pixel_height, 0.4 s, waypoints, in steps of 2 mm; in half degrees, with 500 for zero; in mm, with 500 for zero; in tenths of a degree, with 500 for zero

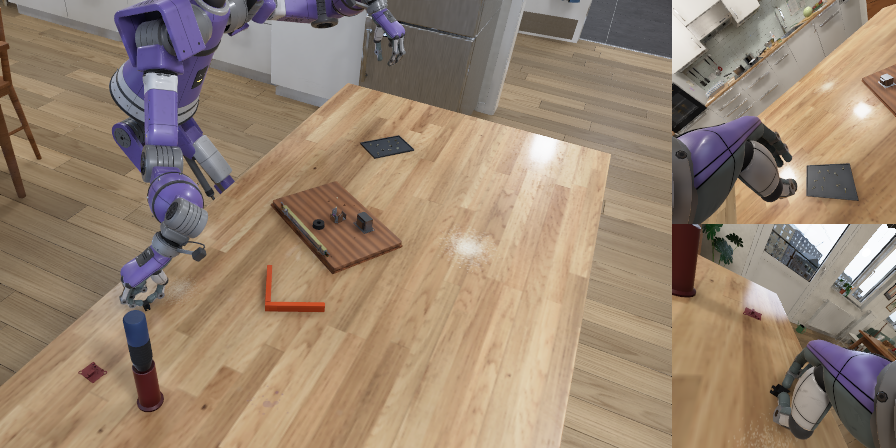R -347 955 896, -5 100 -4, -86 -6 -51, 2, tips 18 34 106, 19 57 108, 7 45 63, -10 43 56. L 203 679 1690, 0 100 0, -82 0 57, 24, tips 15 -27 124, 24 -66 126, 6 -67 125, -10 -40 66. Base. Camera 1717, 5 62 79, 100 -8 0

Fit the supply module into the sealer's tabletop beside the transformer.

R151281409500496500499t500503498i501495498m500499501r500500500 L385058519500500500501t500500500r500500500
